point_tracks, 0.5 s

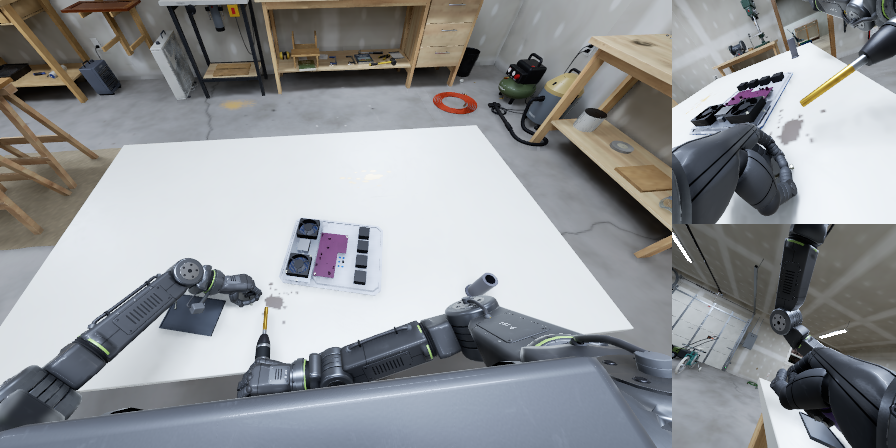R -195 355 491, -75 57 32, -65 -58 -49, 0, tips 29 55 85, 17 33 55, 5 30 58, -8 25 56, -18 24 54. L -244 228 696, 16 78 60, -88 39 -28, 0, tips 16 -33 89, 16 -45 90, 6 -37 54, -9 -36 48, -19 -35 43. Base. Head -6 54. Camera 1454, 0 -59 -81
0: (279.3, 374.8, 0.452)
1: (243.6, 397.6, 0.496)
2: (235.3, 395.5, 0.486)
3: (0.029, 0.055, 0.085)
4: (0.017, 0.033, 0.055)
5: (0.005, 0.030, 0.058)
6: (-0.008, 0.025, 0.056)
7: (-0.018, 0.024, 0.054)
10: (233.4, 274.6, 0.624)
11: (247.2, 303.4, 0.693)
12: (253.9, 300.1, 0.698)
13: (0.016, -0.033, 0.089)
14: (0.016, -0.045, 0.090)
15: (0.006, -0.037, 0.054)
16: (-0.009, -0.036, 0.048)
17: (-0.019, -0.035, 0.043)
base: (0.000, 0.000, 0.000)
head: (-0.104, 0.942)

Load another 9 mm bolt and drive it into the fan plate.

0: (283.2, 378.1, 0.481)
1: (262.4, 398.4, 0.541)
2: (253.8, 400.6, 0.529)
3: (0.028, 0.055, 0.085)
4: (0.016, 0.039, 0.047)
5: (0.005, 0.038, 0.044)
6: (-0.009, 0.035, 0.043)
7: (-0.018, 0.035, 0.039)
10: (233.6, 274.9, 0.625)
11: (247.3, 303.7, 0.694)
12: (254.0, 300.4, 0.699)
13: (0.016, -0.037, 0.088)
14: (0.017, -0.042, 0.089)
17: (-0.018, -0.035, 0.043)
head: (-0.104, 0.943)
